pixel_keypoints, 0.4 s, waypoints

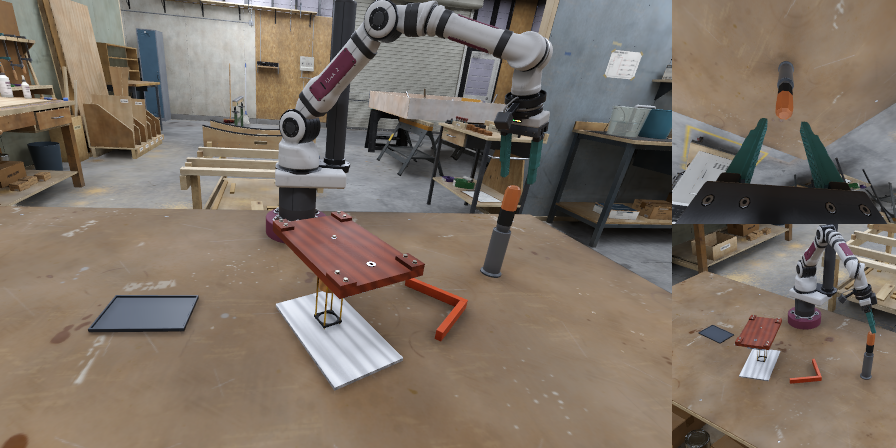R 392 -107 759, 21 80 56, -59 -36 72, 48. Camera 407, 7 -92 -38

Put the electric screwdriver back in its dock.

done
